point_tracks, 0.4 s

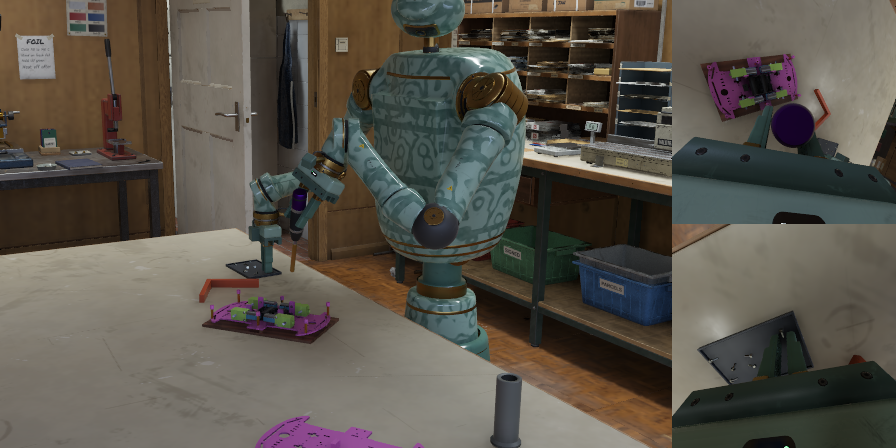R -184 115 2183, 0 97 23, 39 21 -89, 10. L -88 -14 1789, -52 83 19, -61 -52 60, 32. Base. Camera 626, 1 -97 -23
0: (265.3, 222.2, 2.155)
1: (264.2, 264.6, 2.196)
2: (267.8, 267.5, 2.169)
10: (323.2, 170.2, 1.766)
11: (288.0, 210.5, 1.804)
12: (301.8, 222.7, 1.774)
base: (0.000, 0.000, 0.000)

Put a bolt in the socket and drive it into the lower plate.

0: (265.8, 223.8, 2.157)
1: (264.6, 266.1, 2.198)
2: (268.2, 269.1, 2.171)
10: (323.4, 169.8, 1.765)
11: (289.5, 211.3, 1.801)
12: (300.6, 221.2, 1.776)
